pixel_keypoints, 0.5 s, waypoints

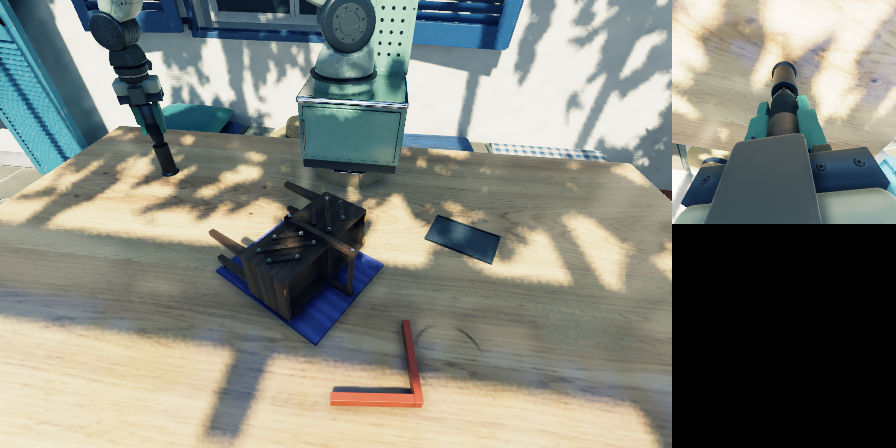R -477 -252 831, -2 75 66, -95 20 -24, 32. Camera 502, 1 -75 -66

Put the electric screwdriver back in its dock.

R301290508324360502316360512
